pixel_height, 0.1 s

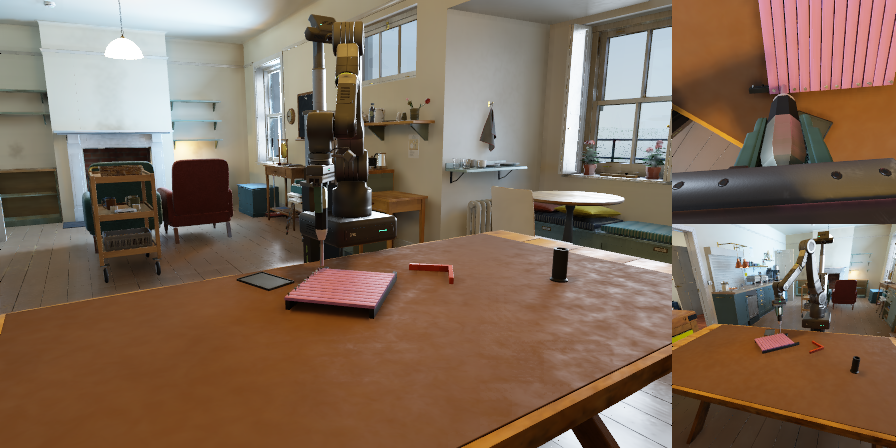R -44 196 1289, -1 100 0, -29 0 -96, 33. Base. Camera 415, 0 19 98, 100 1 0

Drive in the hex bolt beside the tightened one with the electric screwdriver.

R320206221500500500468 B500500500
